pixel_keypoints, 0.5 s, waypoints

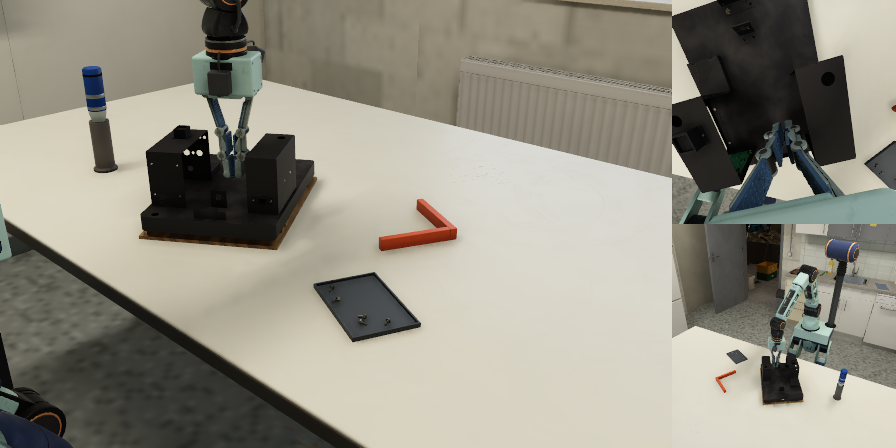R -168 -98 1182, 0 91 42, 98 7 -17, 5. Base. Camera 514, 0 -91 -42

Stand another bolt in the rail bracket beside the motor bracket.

R389310483388418483400419484 B500500500
